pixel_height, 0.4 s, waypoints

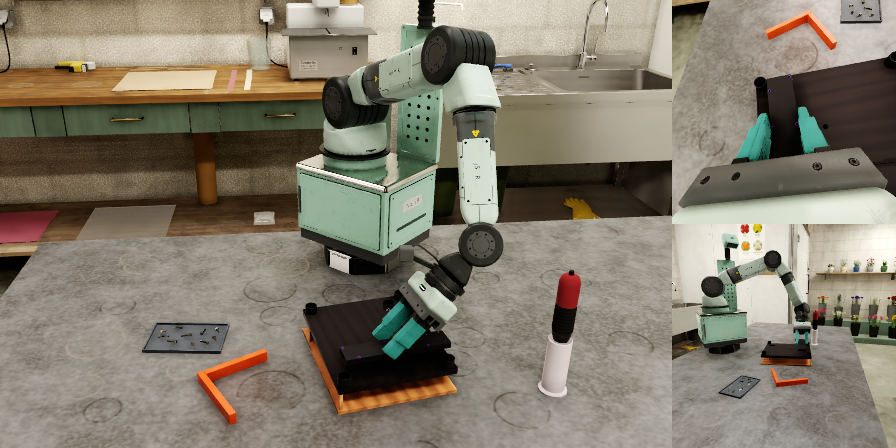R 87 621 918, -68 71 -20, -28 0 96, 40. Camera 712, 0 40 92, 100 0 0

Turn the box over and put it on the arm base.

R387347079500501500461
